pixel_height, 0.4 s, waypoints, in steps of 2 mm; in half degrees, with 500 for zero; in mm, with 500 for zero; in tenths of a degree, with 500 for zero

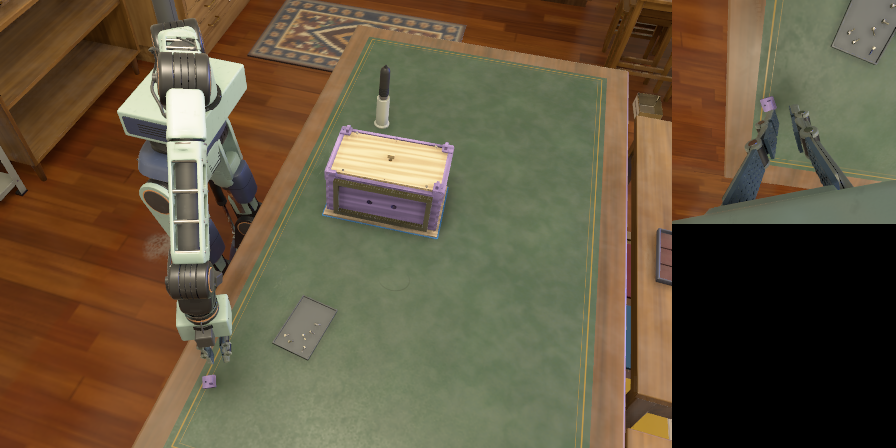R -254 1120 572, -1 100 1, 99 0 13, 20. Base. Camera 2000, 0 77 64, 100 1 0

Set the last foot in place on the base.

R207376408499497500500 B500500500
